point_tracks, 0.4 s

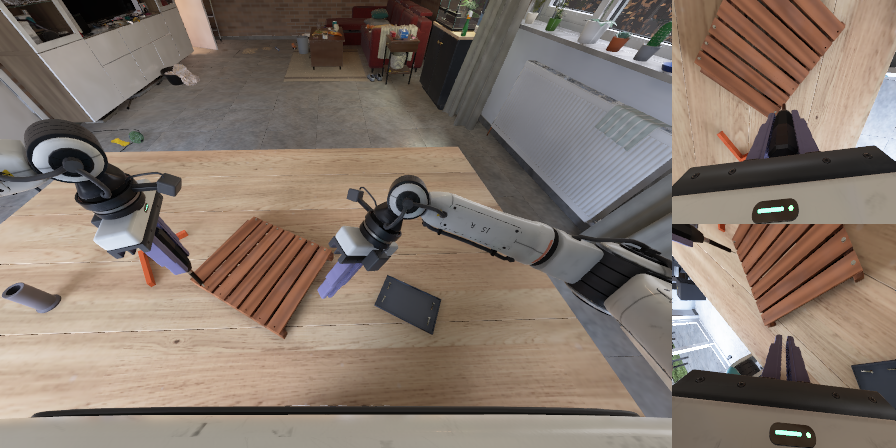R -18 142 480, -52 72 46, 73 10 68, 8. L -330 77 473, 0 64 76, 31 73 -61, 29. Base. Head 0 50. Camera 577, 0 -64 -77
0: (358.1, 252.2, 0.425)
1: (321.3, 290.0, 0.470)
2: (331.3, 288.6, 0.490)
10: (141.3, 223.1, 0.381)
11: (177.5, 269.7, 0.458)
12: (180.1, 250.4, 0.488)
base: (0.000, 0.000, 0.000)
head: (-0.001, 0.873)

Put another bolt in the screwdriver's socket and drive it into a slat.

0: (369.0, 249.7, 0.405)
1: (344.6, 282.5, 0.485)
2: (357.6, 285.9, 0.487)
10: (141.1, 222.7, 0.380)
11: (178.1, 263.4, 0.466)
12: (179.2, 255.6, 0.478)
